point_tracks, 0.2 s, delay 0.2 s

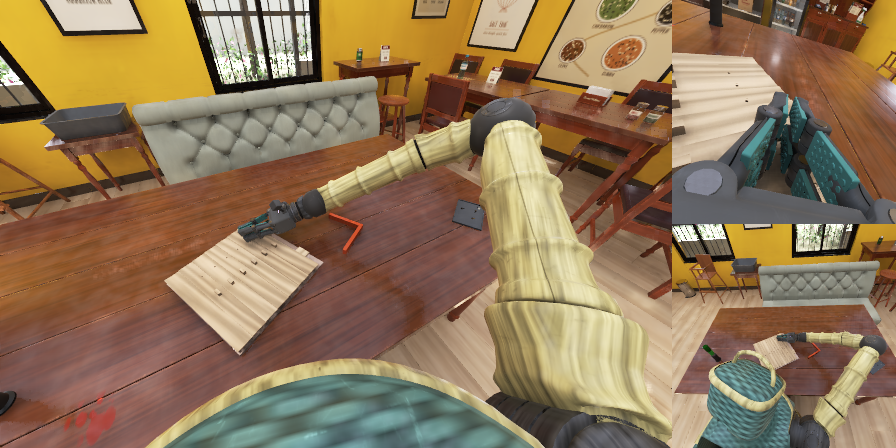R -274 26 690, -92 40 -4, -31 -65 69, 6. Base. Camera 552, 0 -72 -69
0: (282.3, 216.2, 0.695)
1: (246.3, 234.4, 0.681)
2: (246.0, 228.8, 0.699)
base: (0.000, 0.000, 0.000)

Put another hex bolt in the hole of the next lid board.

0: (282.5, 216.8, 0.696)
1: (246.6, 234.4, 0.685)
2: (246.3, 229.9, 0.698)
